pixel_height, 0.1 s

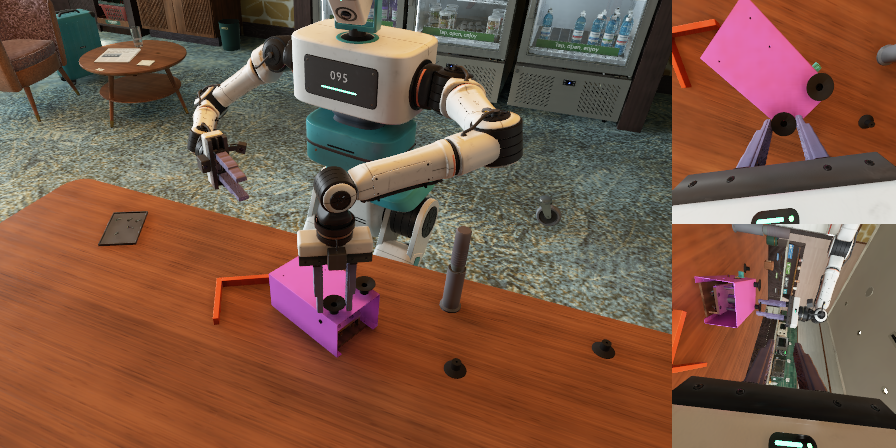R -206 596 962, 52 0 -85, 0 -100 0, 36. L 0 705 714, 0 100 0, 99 0 11, 44. Base. Camera 837, 0 59 81, 100 0 0

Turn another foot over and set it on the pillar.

R240186241500500500500 L334304127500500500495 B500500500
